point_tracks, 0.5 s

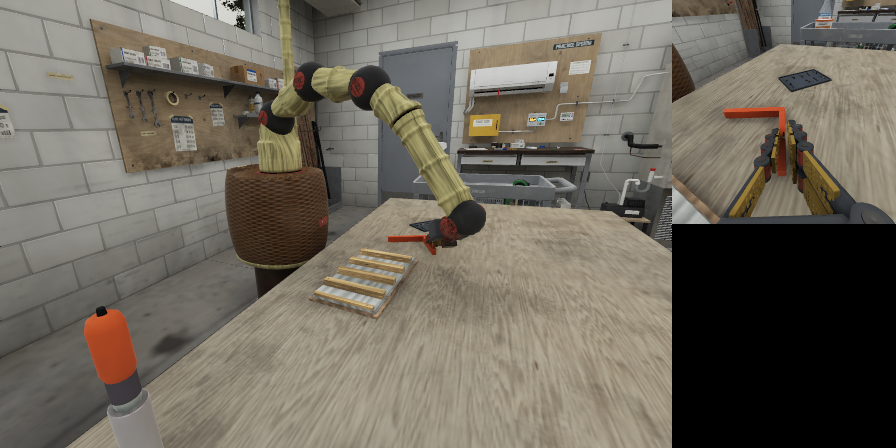R 310 50 970, 3 23 97, 100 -4 -2, 12. Base. Camera 1141, -3 -95 -29
0: (443.5, 230.9, 0.853)
1: (426.7, 238.6, 0.970)
2: (436.6, 238.3, 0.969)
base: (0.000, 0.000, 0.000)

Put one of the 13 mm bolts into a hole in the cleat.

0: (443.3, 231.4, 0.854)
1: (427.3, 239.2, 0.971)
2: (435.6, 238.9, 0.970)
